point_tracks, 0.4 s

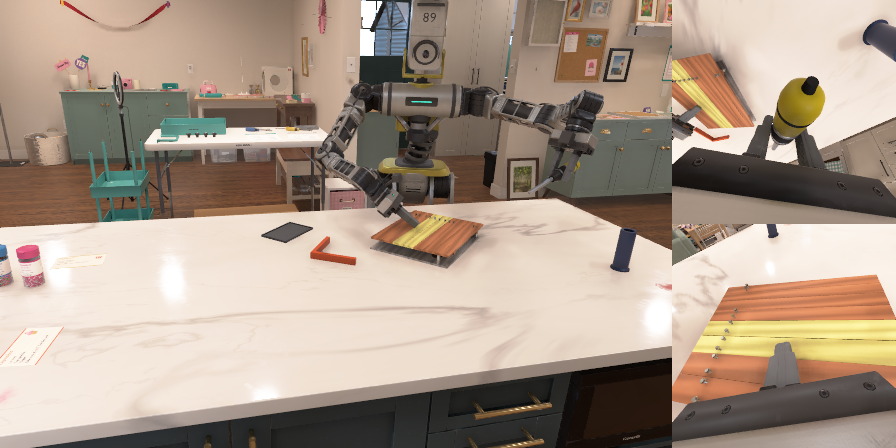R 243 -3 1504, 76 65 -2, -30 32 -90, 0. L 618 -136 1345, -35 93 8, 57 28 -77, 32. Base. Camera 559, 2 -94 -34
0: (383.8, 196.9, 1.507)
1: (413.9, 220.9, 1.513)
2: (412.9, 222.9, 1.496)
10: (574.9, 133.0, 1.336)
11: (566.6, 175.9, 1.326)
12: (549.4, 172.2, 1.365)
base: (0.000, 0.000, 0.000)

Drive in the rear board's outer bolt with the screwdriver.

0: (383.7, 198.1, 1.509)
1: (413.7, 222.1, 1.515)
2: (412.7, 224.2, 1.497)
10: (563.5, 135.6, 1.343)
11: (546.9, 177.6, 1.361)
12: (533.1, 170.7, 1.376)
